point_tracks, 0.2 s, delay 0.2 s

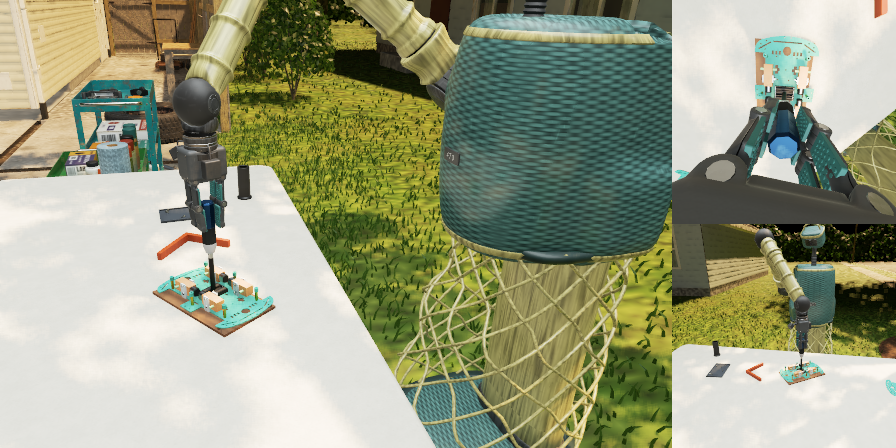R -260 -12 1032, -1 92 38, 79 -23 57, 26. Base. Camera 599, 3 -92 -40
0: (201.3, 159.4, 0.986)
1: (195.9, 219.5, 1.018)
2: (217.0, 214.5, 1.045)
base: (0.000, 0.000, 0.000)

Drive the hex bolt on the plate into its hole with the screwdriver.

0: (202.3, 159.7, 0.985)
1: (202.8, 218.3, 1.025)
2: (212.0, 216.1, 1.037)
